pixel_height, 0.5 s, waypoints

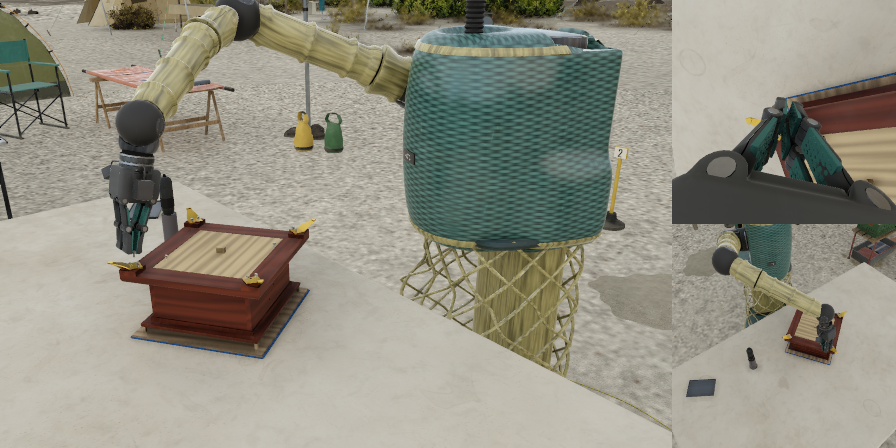R -405 475 1101, -16 97 -19, 74 25 63, 6. Base. Camera 661, 0 37 93, 100 1 0

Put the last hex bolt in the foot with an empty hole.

R130244181500500500494 B500500500
